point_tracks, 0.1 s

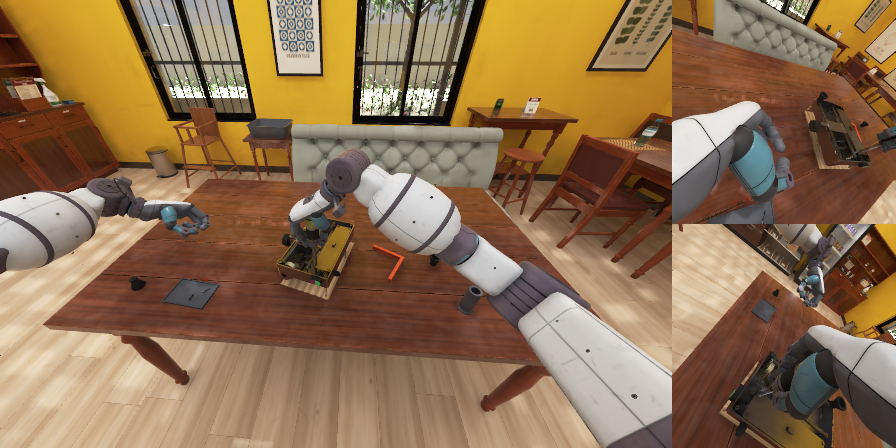R -69 47 658, 9 73 67, -97 -10 24, 22, tips 21 31 152, 34 74 153, 8 73 154. L -441 28 731, 72 69 3, -28 33 -90, 1, tips 25 -42 133, 27 -74 135, 9 -54 93. Base. Head 0 38. Camera 663, 0 -79 -62
0: (304.1, 206.9, 0.578)
1: (318.3, 239.7, 0.653)
2: (304.7, 238.0, 0.663)
3: (0.021, 0.031, 0.152)
4: (0.034, 0.074, 0.153)
5: (0.008, 0.073, 0.154)
10: (172.6, 206.0, 0.728)
11: (197.2, 232.8, 0.722)
12: (202.5, 230.4, 0.741)
13: (0.025, -0.042, 0.133)
14: (0.027, -0.074, 0.135)
15: (0.009, -0.054, 0.093)
base: (0.000, 0.000, 0.000)
head: (0.000, 0.664)

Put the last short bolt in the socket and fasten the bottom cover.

0: (304.1, 207.4, 0.579)
1: (315.9, 239.8, 0.656)
2: (307.1, 238.7, 0.663)
3: (0.024, 0.051, 0.147)
4: (0.031, 0.062, 0.148)
5: (0.008, 0.068, 0.152)
10: (172.5, 206.0, 0.727)
11: (197.0, 232.8, 0.721)
12: (202.5, 230.4, 0.741)
head: (-0.002, 0.666)
